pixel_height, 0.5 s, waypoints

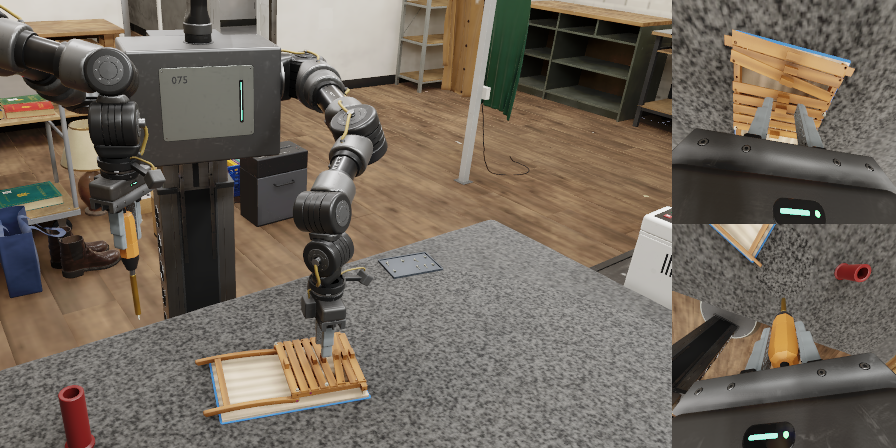R -343 527 977, 0 100 0, -33 0 -94, 31. L 14 756 993, 0 100 0, 29 1 -96, 32. Base. Camera 829, 2 44 90, 100 -5 0

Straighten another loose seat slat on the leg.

R127235303500500500469 L330343068500512500505
